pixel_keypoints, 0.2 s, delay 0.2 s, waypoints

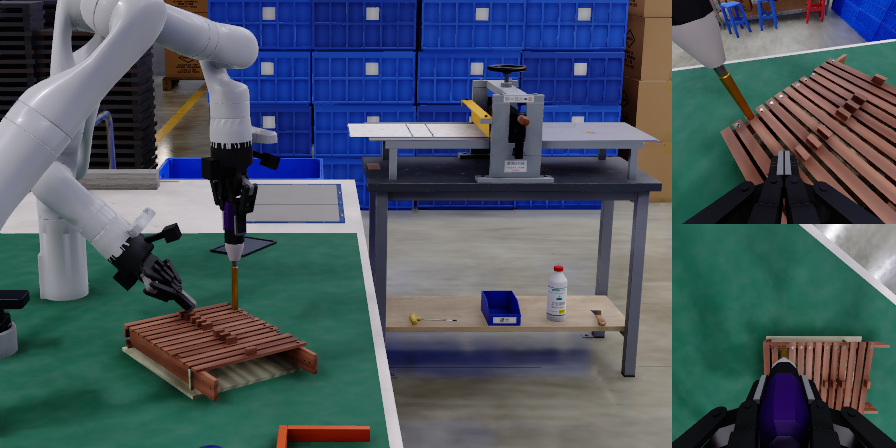R -185 -8 1865, 1 97 25, 59 20 -78, 34. L -276 136 1848, 71 68 18, -7 33 -94, 0. Camera 669, 0 -97 -24

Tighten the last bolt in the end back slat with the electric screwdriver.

R388376506387470501399475505 L298545500346617499348608502
